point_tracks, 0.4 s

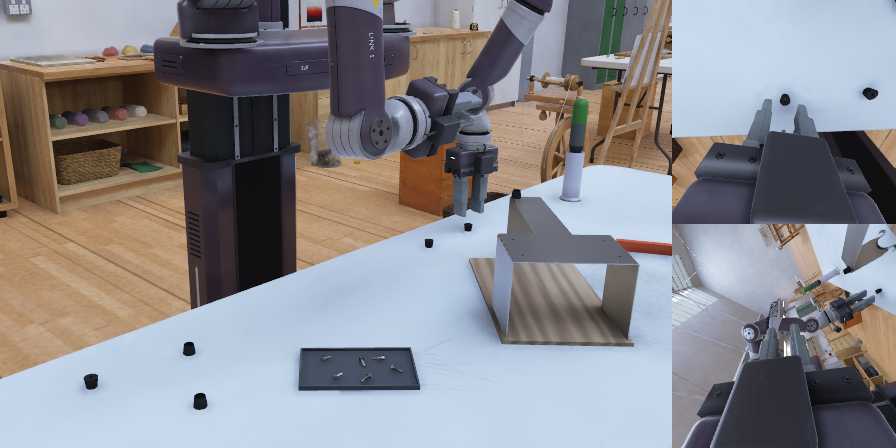R 184 -162 1014, 70 -23 68, -25 81 53, 19. L 264 -32 1422, 0 95 32, -86 17 -48, 34. Base. Camera 1231, 1 -95 -32
0: (411.7, 119.4, 0.932)
1: (469.6, 95.9, 1.004)
2: (460.0, 120.9, 1.024)
10: (471.3, 147.3, 1.384)
11: (457.3, 208.9, 1.409)
12: (478.4, 204.6, 1.435)
base: (0.000, 0.000, 0.000)

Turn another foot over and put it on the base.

0: (411.7, 119.4, 0.932)
1: (470.8, 92.7, 1.001)
2: (458.8, 124.0, 1.027)
10: (470.5, 159.1, 1.388)
11: (456.5, 220.2, 1.413)
12: (477.5, 215.8, 1.439)
